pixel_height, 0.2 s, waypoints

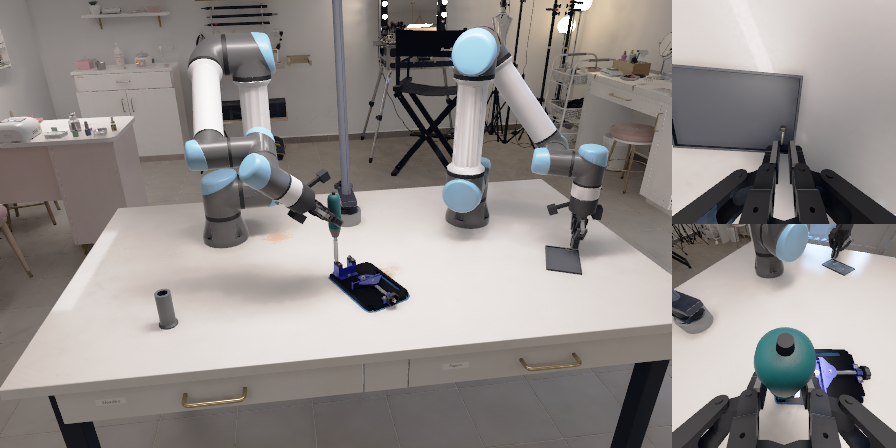R -27 586 1248, 64 65 40, 53 1 -85, 35. L 711 743 1376, 0 100 2, 25 -2 97, 10. Camera 785, -1 44 90, 100 3 0

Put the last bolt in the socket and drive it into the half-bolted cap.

R331217198499500500490 L573241039506499498499
